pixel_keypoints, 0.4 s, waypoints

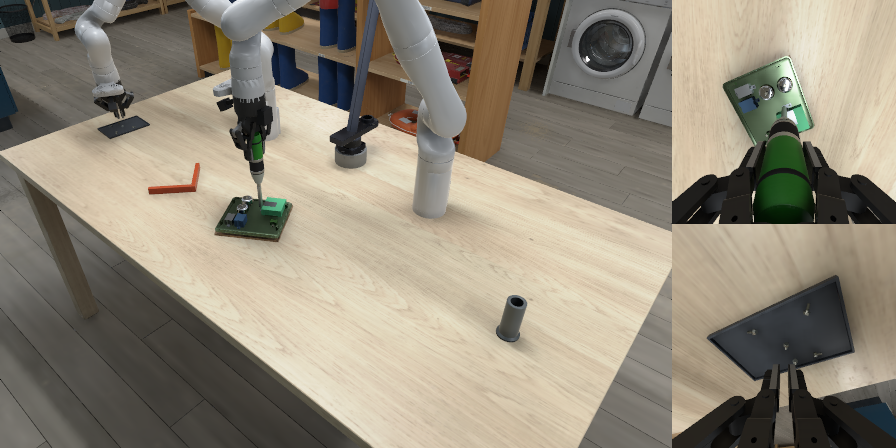R -745 -386 1776, -9 54 84, -95 20 -23, 8. L -202 -186 1283, 0 80 61, 53 -51 68, 39. Camera 831, 0 -80 -61

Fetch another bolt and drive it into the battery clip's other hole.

R276300510291338510279340509 L414318499425380497412392502
